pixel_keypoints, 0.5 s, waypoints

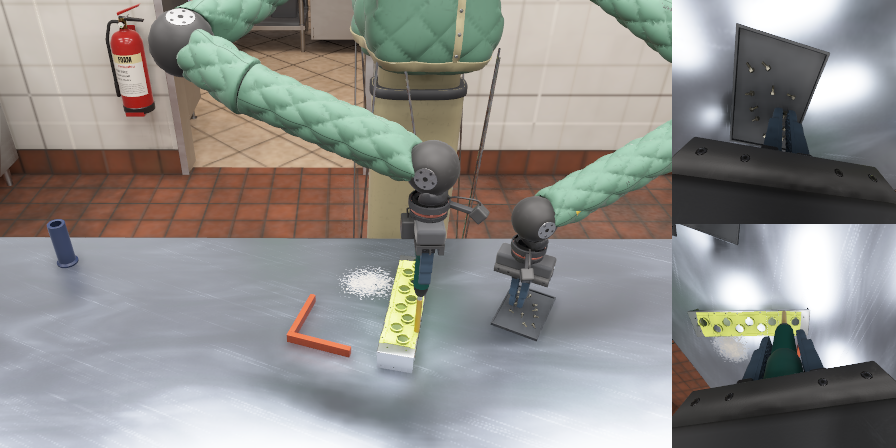R 157 82 1089, 1 83 56, -1 56 -83, 34. L 386 162 1293, 0 83 56, -87 -27 40, 7. Base. Camera 877, 0 -83 -56

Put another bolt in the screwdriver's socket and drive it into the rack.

R592483501585561488586572514 L687548496670611497686618495 B500500500
